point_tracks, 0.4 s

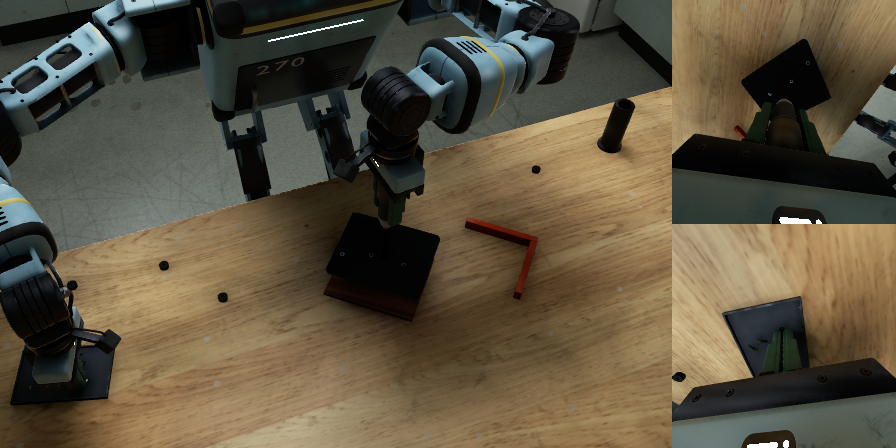R -404 243 1115, 0 64 77, 10 76 -64, 2. L 80 -25 1092, 1 65 76, -43 -69 59, 35. Camera 1022, -1 -64 -77
0: (53.6, 338.5, 1.023)
1: (77.5, 372.3, 1.122)
2: (75.7, 384.7, 1.108)
10: (391.2, 149.6, 1.001)
11: (378.7, 194.9, 1.108)
12: (395.5, 218.9, 1.076)

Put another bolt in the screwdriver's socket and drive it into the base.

0: (53.7, 338.8, 1.023)
1: (77.6, 372.9, 1.121)
2: (75.9, 384.5, 1.108)
10: (391.3, 152.3, 1.004)
11: (384.3, 204.4, 1.101)
12: (390.4, 213.2, 1.090)
